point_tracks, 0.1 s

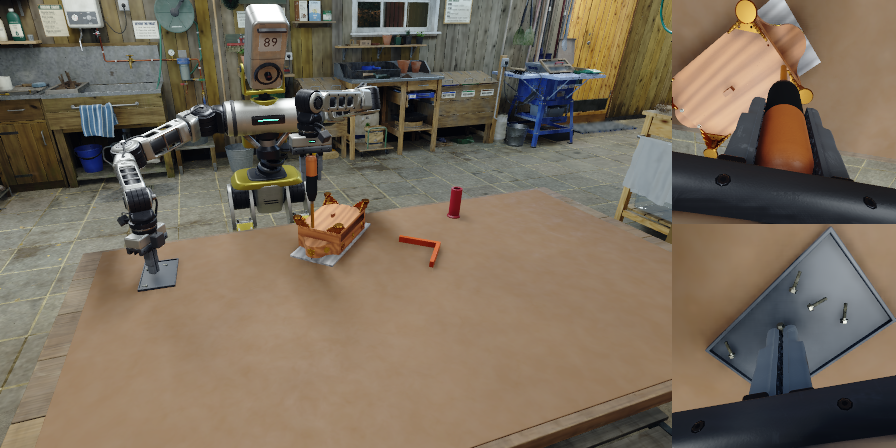R -513 125 1169, 1 90 43, 25 -42 87, 2. L -71 -137 1194, 0 90 43, -96 13 -26, 33. Base. Camera 1407, 0 -90 -44
0: (144.0, 229.3, 1.117)
1: (150.2, 269.6, 1.160)
2: (155.2, 265.6, 1.179)
10: (309.2, 133.6, 1.143)
11: (301.3, 176.1, 1.187)
12: (319.4, 174.3, 1.201)
base: (0.000, 0.000, 0.000)

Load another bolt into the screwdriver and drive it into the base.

0: (144.0, 229.6, 1.117)
1: (150.4, 269.7, 1.160)
2: (155.0, 265.9, 1.178)
10: (309.4, 136.3, 1.145)
11: (307.1, 178.0, 1.195)
12: (314.0, 177.3, 1.200)
